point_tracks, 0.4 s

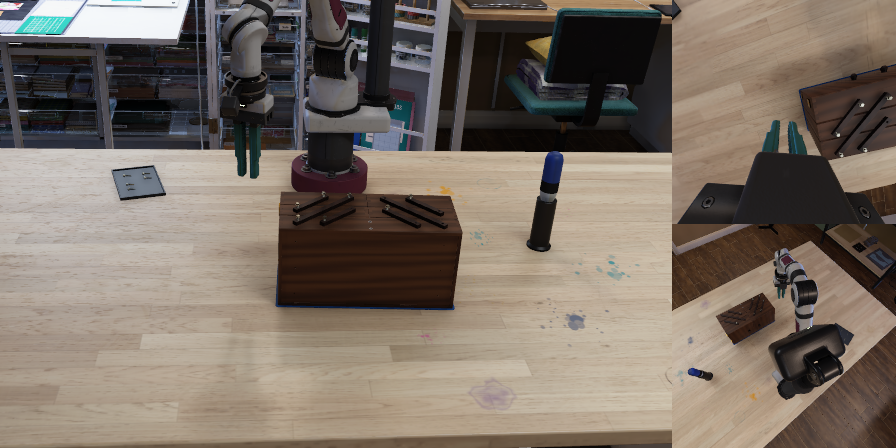R -151 -94 1423, -3 85 52, 95 19 -25, 11. Camera 808, 4 -88 -48
0: (245.8, 104.1, 1.360)
1: (238.9, 167.0, 1.427)
2: (255.8, 170.2, 1.419)

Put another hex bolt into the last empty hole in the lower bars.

0: (197.4, 107.5, 1.408)
1: (194.6, 167.2, 1.478)
2: (208.5, 171.5, 1.466)
